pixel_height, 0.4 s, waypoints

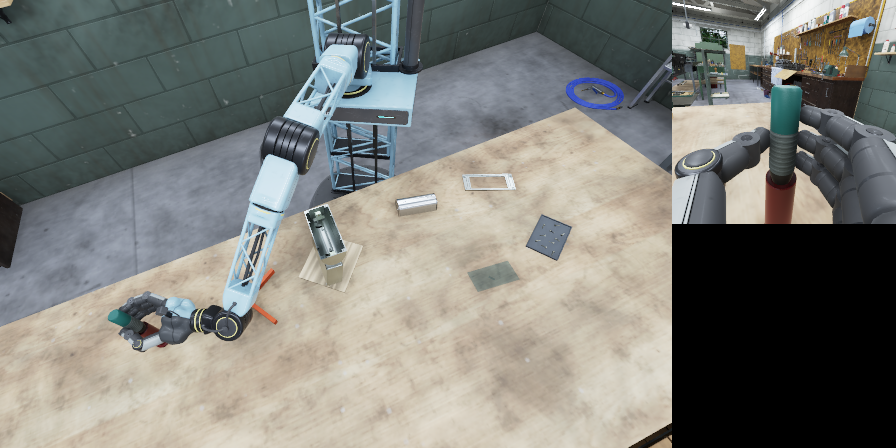R -622 803 275, -100 1 1, 1 -1 100, 26, tips 0 -26 175, 30 24 177, 0 23 178, -30 23 178. Base. Camera 970, -8 82 56, 100 10 0

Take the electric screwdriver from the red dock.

R124317198500500500485t500523491i500488496m500487496r500487495 B500500500
